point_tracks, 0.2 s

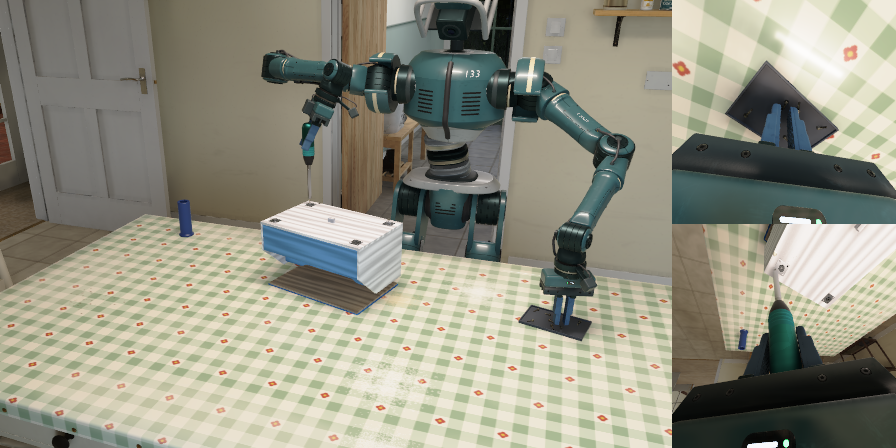R -84 -219 1663, -43 87 26, 18 36 -92, 34. L 533 224 1438, 0 93 36, -100 -3 8, 11. Base. Camera 757, 0 -93 -36
0: (322.6, 102.7, 1.633)
1: (303.0, 140.7, 1.688)
2: (305.5, 145.3, 1.639)
10: (567.6, 272.0, 1.394)
11: (553.5, 317.4, 1.439)
12: (567.0, 318.1, 1.436)
base: (0.000, 0.000, 0.000)

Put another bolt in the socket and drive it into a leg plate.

0: (322.7, 103.0, 1.634)
1: (303.7, 142.3, 1.674)
2: (304.7, 144.1, 1.655)
10: (567.6, 272.0, 1.394)
11: (553.6, 317.4, 1.439)
12: (567.1, 318.0, 1.436)
